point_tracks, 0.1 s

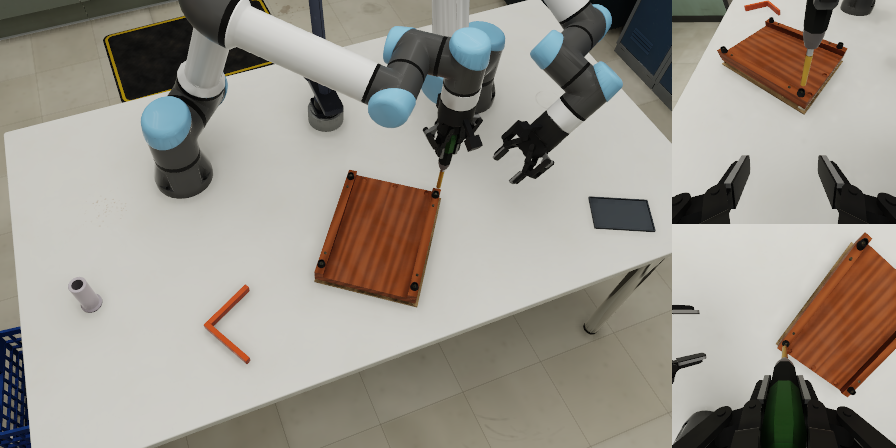R 249 -172 1308, 1 55 84, -94 30 -19, 28. L 409 -138 1396, -60 61 51, -36 -78 52, 71. Camera 1228, 0 -55 -83
0: (455.8, 107.3, 1.208)
1: (456.6, 142.7, 1.313)
2: (437.3, 148.6, 1.304)
10: (546.9, 129.9, 1.335)
11: (497.8, 151.4, 1.420)
12: (517.2, 179.2, 1.373)

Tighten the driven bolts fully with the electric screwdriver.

0: (455.7, 107.3, 1.207)
1: (451.0, 144.3, 1.309)
2: (442.9, 146.8, 1.305)
10: (547.0, 129.9, 1.335)
11: (497.9, 151.3, 1.420)
12: (517.2, 179.1, 1.373)
